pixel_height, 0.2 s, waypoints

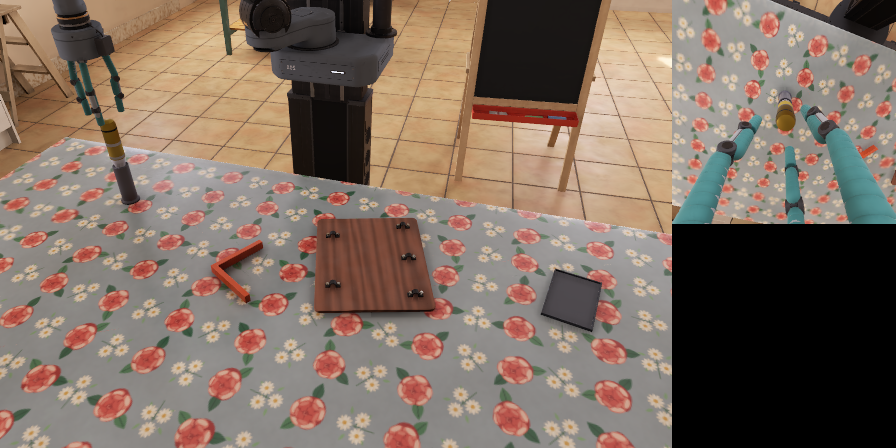R -559 514 1128, 0 100 1, 74 0 68, 70. Base. Camera 766, -1 60 80, 100 1 0

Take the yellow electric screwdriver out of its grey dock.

R105122226500500500500 B500500500
